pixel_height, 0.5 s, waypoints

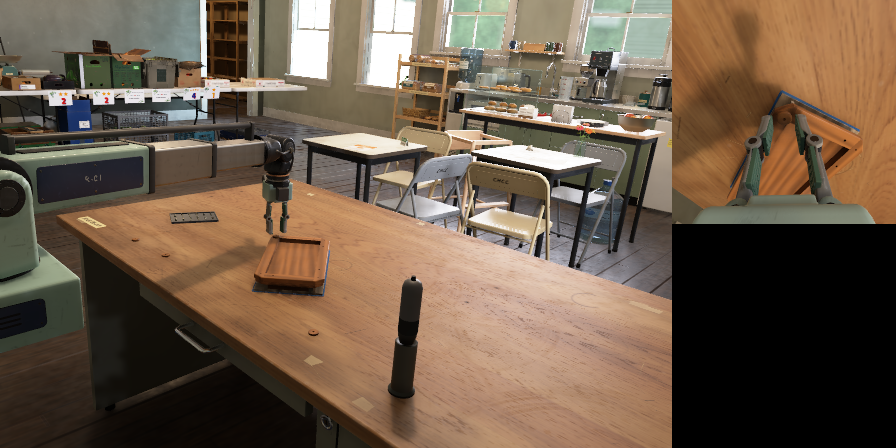R -140 511 1516, 0 100 0, 88 0 47, 29. Base. Camera 578, 2 31 95, 100 -6 0

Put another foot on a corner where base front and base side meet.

R208223065500500500503
